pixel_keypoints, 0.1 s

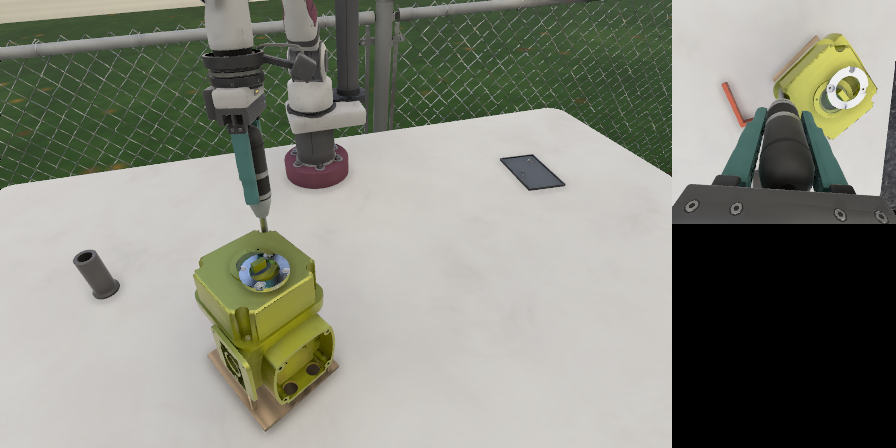R -110 -51 521, 5 85 52, -8 52 -85, 38. Camera 561, -4 -76 -65

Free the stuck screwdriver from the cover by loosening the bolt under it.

R406311510421442465417449525
